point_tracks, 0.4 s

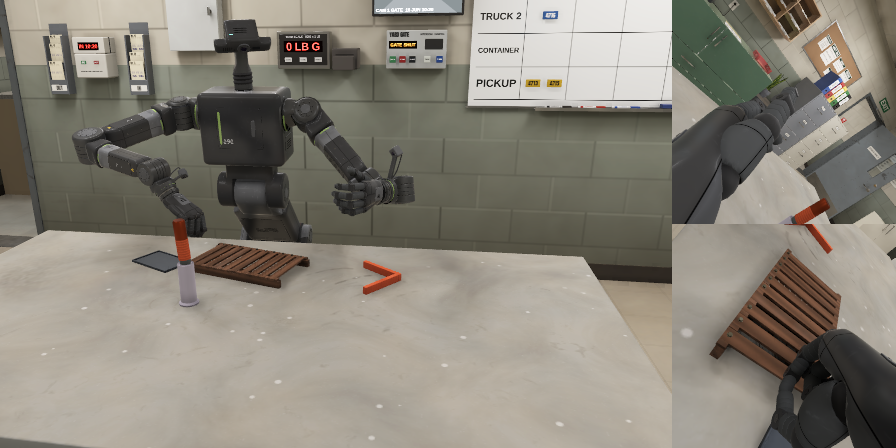R -415 43 1679, 2 95 31, 90 12 -41, 0, tips 17 42 106, 19 52 107, 7 45 62, -10 43 56, -22 42 51. L -13 -90 1397, -99 -5 -9, -8 -23 97, 0, tips 64 -96 80, 23 -81 105, 5 -84 111, -13 -78 105, -32 -69 91. Base. Camera 618, -1 -95 -31
0: (188.1, 198.1, 1.641)
1: (189.3, 237.5, 1.683)
2: (194.8, 238.4, 1.675)
3: (0.017, 0.042, 0.106)
4: (0.019, 0.052, 0.107)
5: (0.007, 0.045, 0.062)
6: (-0.010, 0.043, 0.056)
7: (-0.022, 0.042, 0.051)
10: (378.7, 188.5, 1.407)
11: (329.3, 185.2, 1.406)
12: (329.8, 186.6, 1.387)
13: (0.064, -0.096, 0.080)
14: (0.023, -0.081, 0.105)
15: (0.005, -0.084, 0.111)
16: (-0.013, -0.078, 0.105)
17: (-0.032, -0.069, 0.091)
base: (0.000, 0.000, 0.000)

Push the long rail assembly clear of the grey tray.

0: (188.7, 211.4, 1.651)
1: (189.5, 250.2, 1.692)
2: (195.0, 251.2, 1.684)
3: (0.019, 0.053, 0.099)
4: (0.021, 0.041, 0.101)
5: (0.007, 0.044, 0.063)
7: (-0.021, 0.042, 0.051)
13: (0.063, -0.096, 0.080)
14: (0.023, -0.080, 0.104)
15: (0.005, -0.083, 0.110)
